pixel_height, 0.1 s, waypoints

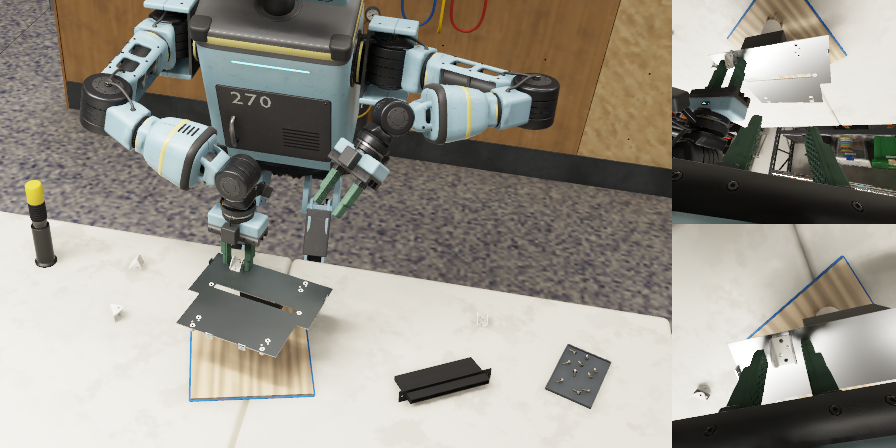R -119 1149 1368, 0 100 1, 93 0 -36, 38. L 58 987 1359, -53 71 -46, 65 0 -76, 48. Base. Camera 1291, 4 60 80, 100 -7 0

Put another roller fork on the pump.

R237256153500500500500 L329203305500499500500
